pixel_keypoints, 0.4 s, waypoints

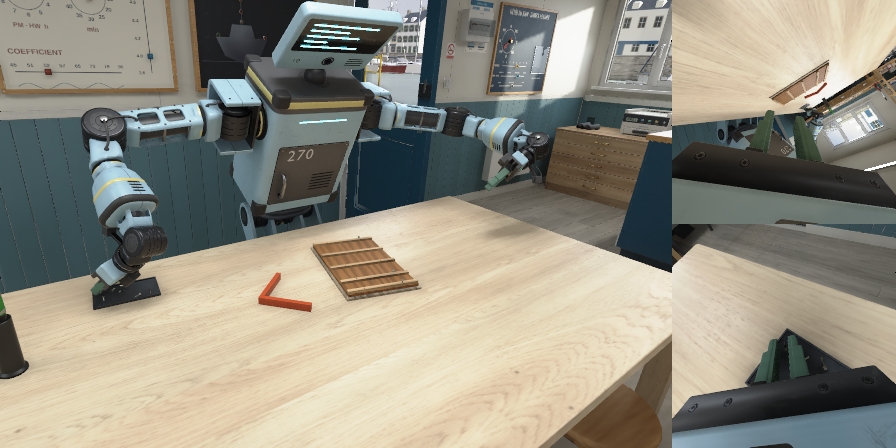R -580 156 1018, -72 56 41, 24 -35 91, 13. L 504 -128 1348, -78 62 -10, -9 -27 -96, 28. Base. Camera 1321, 3 -93 -37

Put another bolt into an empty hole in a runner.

R290556501262597507268591495 L679407500655436500651444500 B500500500
